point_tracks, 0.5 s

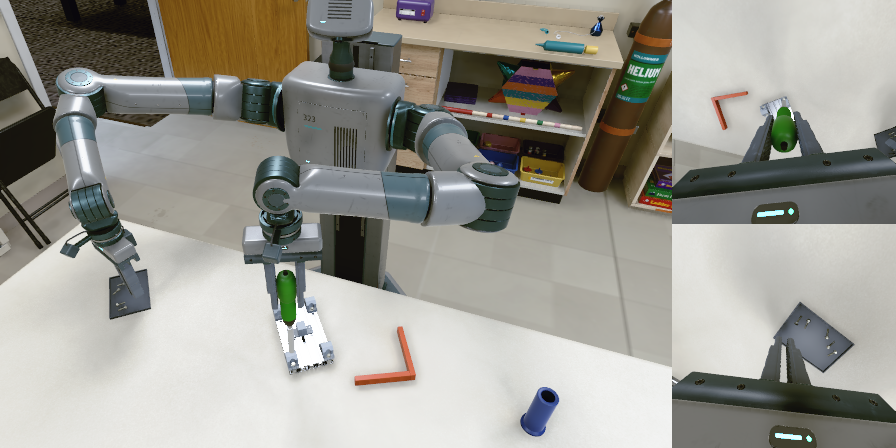R -490 162 1121, 8 79 61, -75 -35 56, 10. L -91 142 859, -1 78 63, -100 5 -8, 36. Base. Camera 889, 1 -78 -63
0: (116.0, 252.5, 1.048)
1: (137.5, 291.9, 1.113)
2: (131.4, 286.6, 1.129)
10: (282.7, 251.5, 0.784)
11: (271.6, 299.8, 0.857)
12: (301.7, 298.0, 0.862)
base: (0.000, 0.000, 0.000)

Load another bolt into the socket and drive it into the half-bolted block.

0: (108.6, 257.2, 1.067)
1: (125.3, 295.9, 1.134)
2: (121.3, 288.8, 1.152)
10: (282.8, 251.1, 0.784)
11: (274.2, 299.3, 0.857)
12: (299.1, 297.8, 0.861)
